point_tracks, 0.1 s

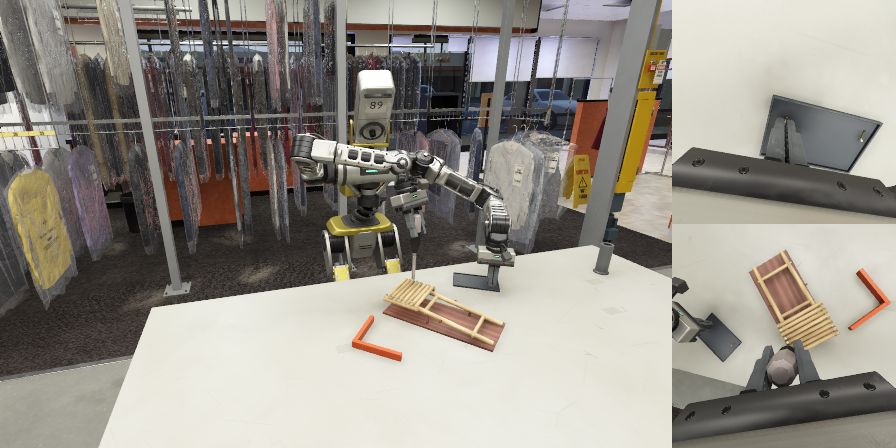R 246 24 1111, 26 97 3, -78 23 -58, 28. L 526 196 1250, 2 94 34, -96 -7 27, 2. Base. Camera 630, -2 -94 -34
0: (406.8, 192.2, 1.108)
1: (422.1, 229.0, 1.125)
2: (411.7, 232.8, 1.097)
10: (495.3, 248.5, 1.209)
11: (487.4, 280.8, 1.253)
12: (494.4, 281.5, 1.247)
base: (0.000, 0.000, 0.000)

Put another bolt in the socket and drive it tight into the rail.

0: (406.2, 192.5, 1.108)
1: (418.8, 230.4, 1.117)
2: (414.4, 232.0, 1.105)
10: (495.1, 249.1, 1.209)
11: (487.2, 281.3, 1.254)
12: (494.4, 282.0, 1.247)
